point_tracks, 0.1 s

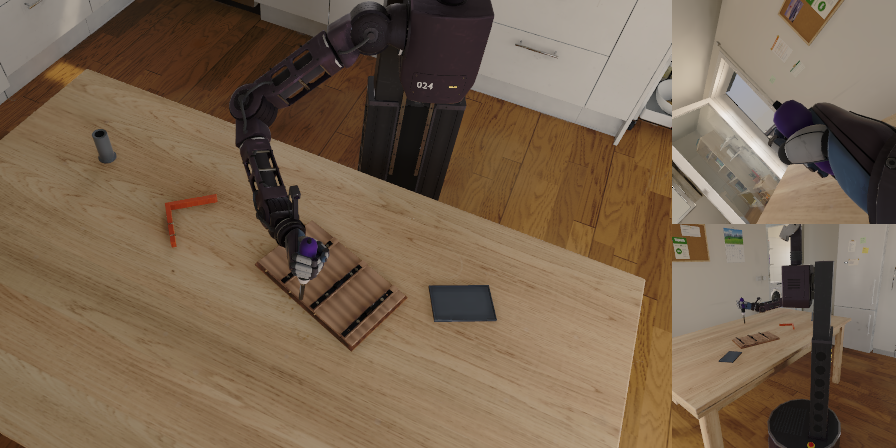R -9 76 1125, 90 32 -30, -44 54 -72, 0, tips 29 51 88, 16 30 66, 4 29 65, -8 25 62, -18 24 58. Base. Camera 1208, 6 -62 -79
0: (275.2, 242.2, 1.161)
1: (332.4, 260.1, 1.132)
2: (327.8, 266.3, 1.118)
3: (0.029, 0.051, 0.088)
4: (0.016, 0.030, 0.066)
5: (0.004, 0.029, 0.065)
6: (-0.008, 0.025, 0.062)
7: (-0.018, 0.024, 0.058)
base: (0.000, 0.000, 0.000)

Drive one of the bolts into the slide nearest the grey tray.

0: (269.8, 228.2, 1.182)
1: (326.3, 249.0, 1.171)
2: (322.5, 254.4, 1.155)
3: (0.027, 0.061, 0.081)
4: (0.017, 0.038, 0.043)
5: (0.004, 0.037, 0.042)
6: (-0.009, 0.036, 0.039)
7: (-0.017, 0.033, 0.036)
